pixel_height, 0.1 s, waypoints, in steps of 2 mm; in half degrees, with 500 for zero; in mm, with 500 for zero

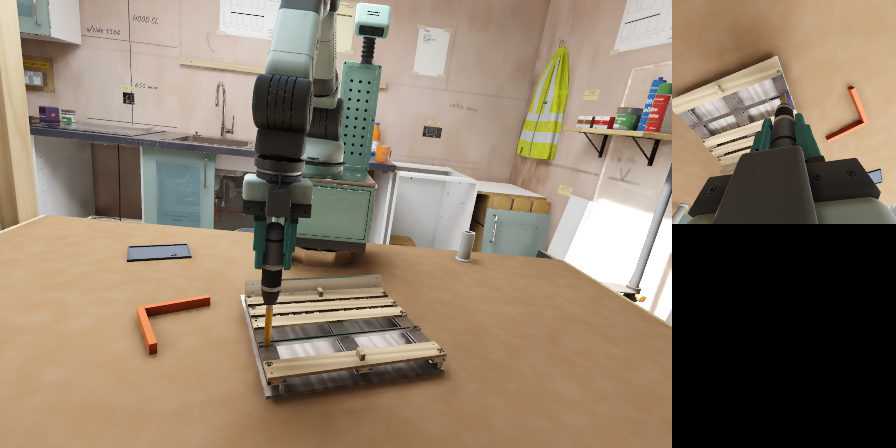R -71 220 547, 0 100 0, -98 0 -18, 31. Camera 1160, 3 27 96, 99 -11 0

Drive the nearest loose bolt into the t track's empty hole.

R272261468500500500469
